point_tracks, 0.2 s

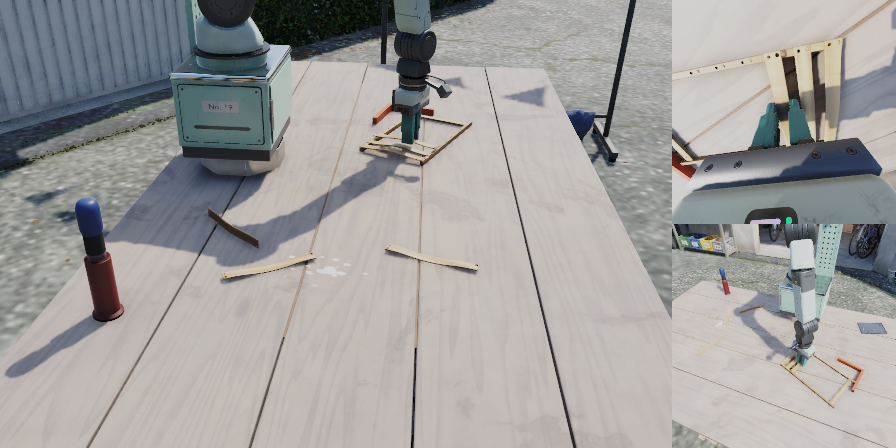R 179 -210 1623, 0 88 48, -52 41 -75, 18. Camera 634, 0 -88 -48
0: (411.9, 87.4, 1.566)
1: (412.6, 133.5, 1.637)
2: (405.8, 138.4, 1.609)

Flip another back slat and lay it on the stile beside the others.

0: (411.8, 89.3, 1.568)
1: (412.2, 135.5, 1.638)
2: (406.1, 140.0, 1.613)
